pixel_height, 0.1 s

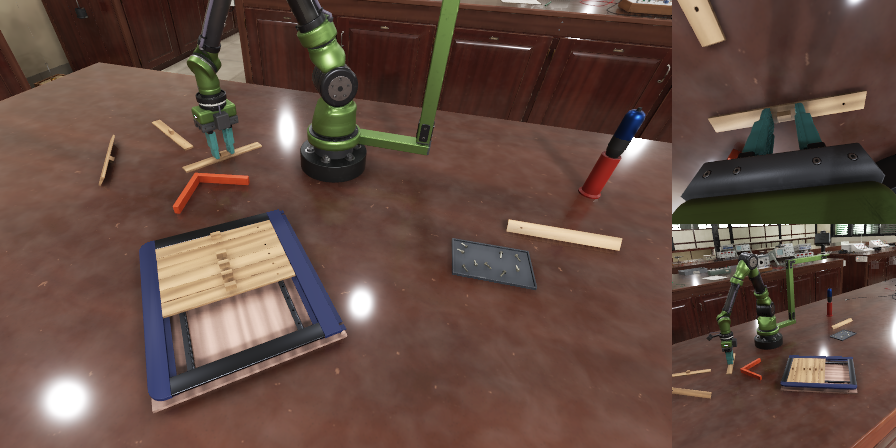R -288 488 844, 1 100 0, 77 0 64, 32. Camera 508, 2 66 75, 100 -2 0

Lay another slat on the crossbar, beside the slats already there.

R222150019500500500500
